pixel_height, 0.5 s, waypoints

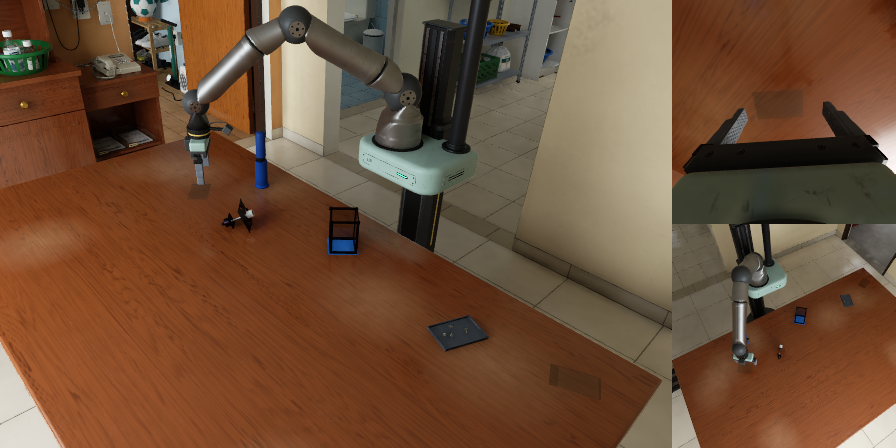R -383 768 1516, 0 100 3, 8 3 -100, 110. Base. Camera 848, 2 53 85, 100 -4 0

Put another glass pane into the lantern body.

R197178046497499500500 B500500500
